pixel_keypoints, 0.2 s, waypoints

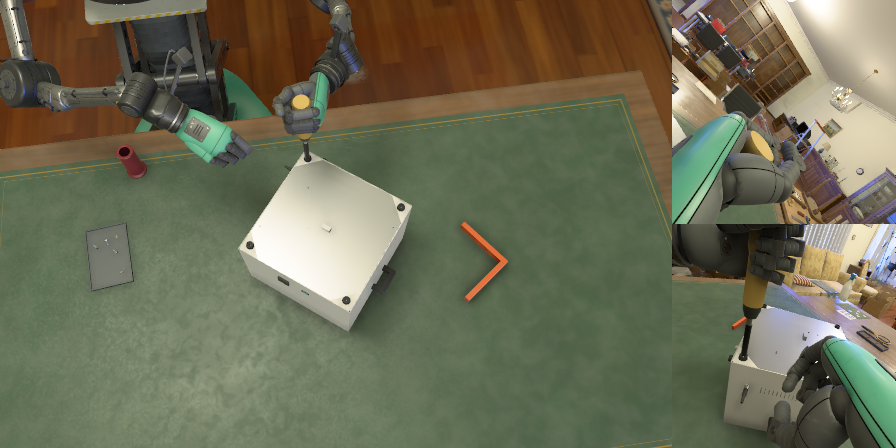R -186 -157 1181, 43 17 89, 74 51 -45, 2, tips 18 34 106, 18 60 108, 6 43 74, -10 40 66, -22 39 60. L -118 -189 1040, -92 32 -24, -40 -81 43, 0, tips 36 -63 103, 20 -36 70, 6 -34 70, -9 -33 63, -22 -32 60. Base. Camera 1296, 0 -36 -93

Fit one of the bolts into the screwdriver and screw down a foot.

R370354500404379499409384501t499500500i500500500m500500500r500501499l500500500 L493309498429330498433342498t499498499i501492487m500489491r500491492l500490488 B500500500
